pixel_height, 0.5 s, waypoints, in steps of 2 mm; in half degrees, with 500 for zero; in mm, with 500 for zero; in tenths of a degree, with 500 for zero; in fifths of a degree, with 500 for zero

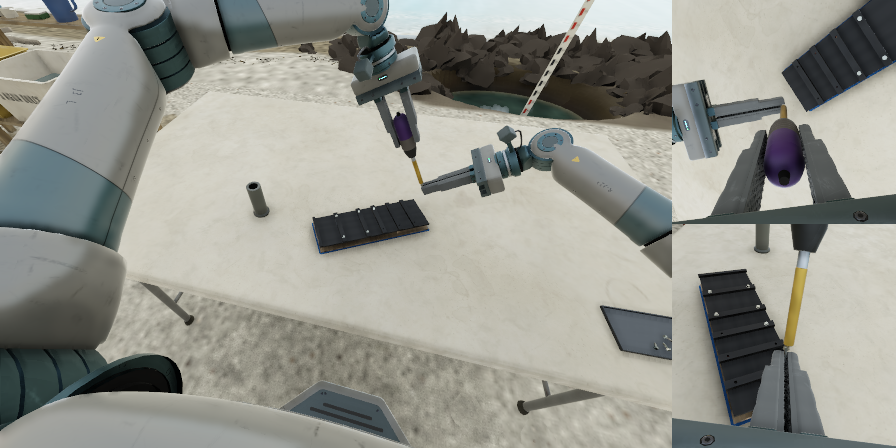R 241 466 511, -80 57 18, 23 1 97, 2. L 162 331 532, 46 89 -9, -86 46 20, 33. Base. Head 14 50. Camera 1333, 0 77 64, 100 0 0

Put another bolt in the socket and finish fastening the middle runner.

R425185436500500500501 L405137502500500500467 B500500500 E499500
